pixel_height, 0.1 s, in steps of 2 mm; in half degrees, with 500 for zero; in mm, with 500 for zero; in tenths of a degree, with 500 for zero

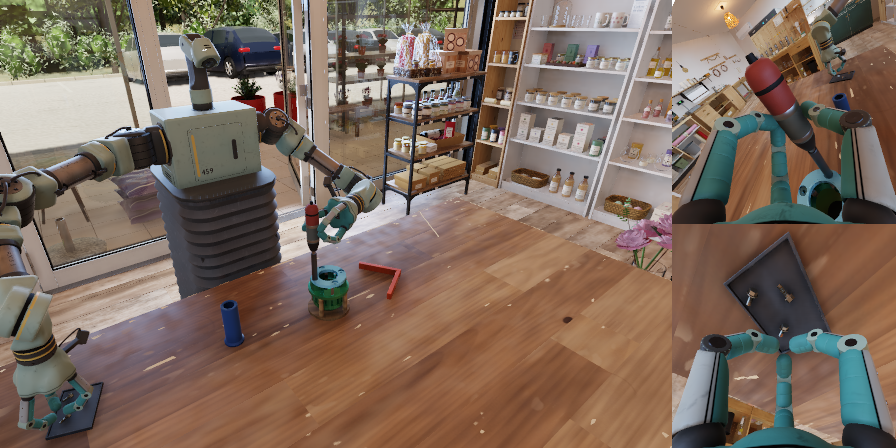R -535 670 514, -5 100 -3, 73 1 -69, 14, tips 0 -15 133, 13 8 133, -13 8 133. L -50 454 850, -55 2 -83, -83 1 55, 21, tips 0 29 146, 6 -12 140, -5 -12 140. Base. Camera 1460, 0 46 89, 100 1 0

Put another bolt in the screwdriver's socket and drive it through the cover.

R060415392502499497501t500500500i500499500m500500500 L316231501500500500485t500471486i490517490m505520492 B500500500
